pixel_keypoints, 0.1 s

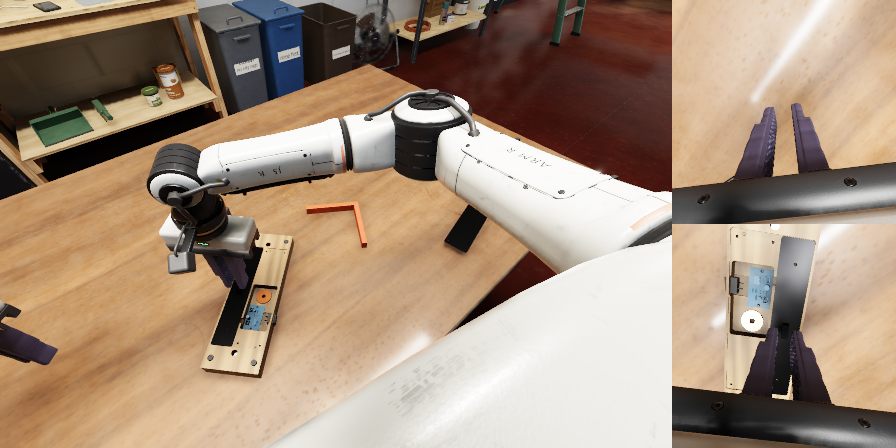R -189 105 560, 0 63 78, -99 -9 7, 16. L -453 195 448, 0 64 77, 99 8 -7, 19. Base. Head -28 50. Camera 564, 0 -64 -77

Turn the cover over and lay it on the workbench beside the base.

R396505487433569485394561492 L132646500 B500500500
